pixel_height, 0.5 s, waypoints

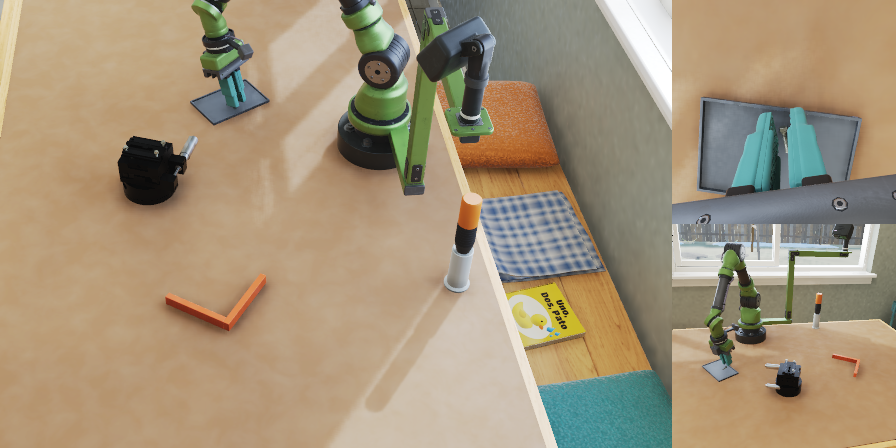R -162 1318 1716, 23 96 -16, -57 0 -82, 13. Camera 1354, 3 70 71, 100 -4 0

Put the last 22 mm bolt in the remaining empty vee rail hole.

R236104017500499500500
